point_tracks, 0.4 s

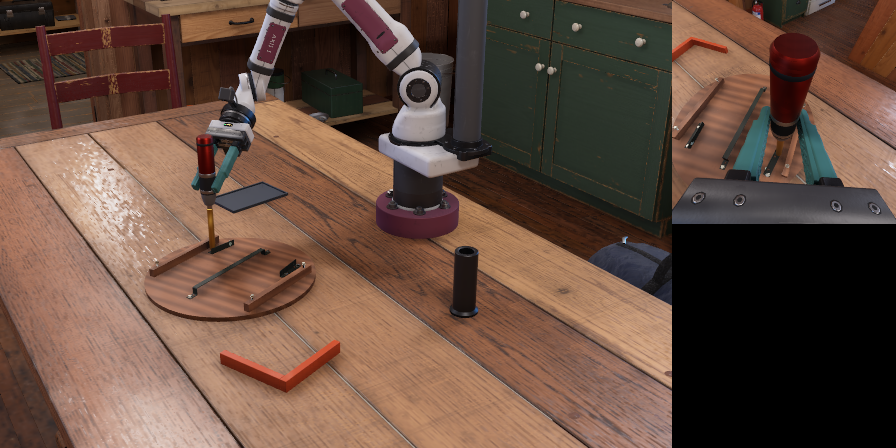R -239 -74 1620, -30 82 -49, -93 -14 34, 30. Camera 1509, -2 -91 -41
0: (229.2, 133.7, 1.679)
1: (218.1, 184.9, 1.611)
2: (194.1, 181.6, 1.628)

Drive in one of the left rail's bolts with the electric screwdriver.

0: (229.4, 136.1, 1.680)
1: (211.1, 186.2, 1.616)
2: (201.5, 184.9, 1.623)
